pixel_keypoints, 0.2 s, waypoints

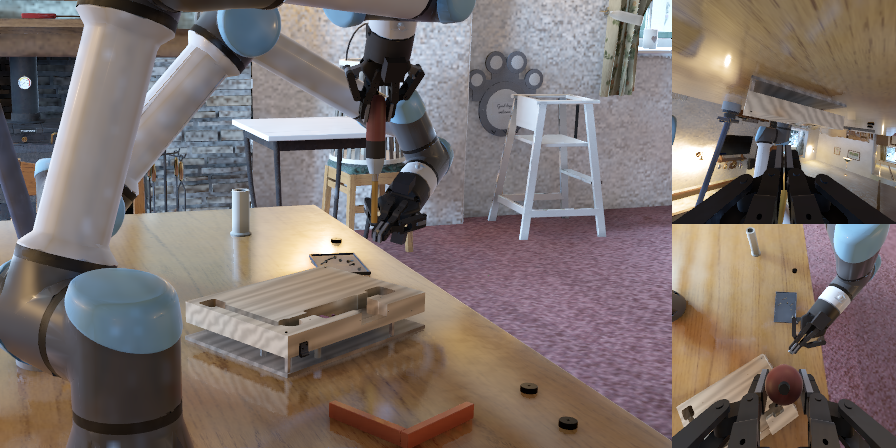R 70 -195 1667, -13 76 64, 97 -5 25, 33. L 83 12 1798, -42 54 -74, 91 27 -32, 1. Camera 525, 2 -97 -22

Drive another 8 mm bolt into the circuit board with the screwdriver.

R552230500528324501552324499 L572466493551512490542509490
